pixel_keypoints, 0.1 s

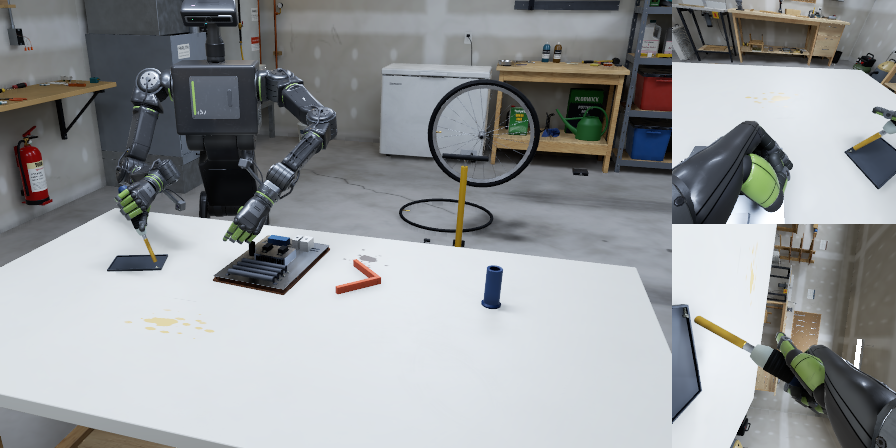R -596 -8 1599, -75 61 -26, 41 12 -91, 0, tips 65 96 78, 21 30 70, 5 29 60, -11 28 55, -27 37 70. L -297 38 1614, -62 66 42, 11 -45 89, 0, tips 21 -44 80, 17 -47 124, 6 -44 74, -10 -40 66, -22 -38 60. Base. Camera 1476, 0 -93 -36

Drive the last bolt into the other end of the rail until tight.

R308456508275501510276501505t499499502i500500497m500502499r500501498l500501497 L416475500392517500390522500t500500500i500500500m500500501r500500500l500500500 B500500500
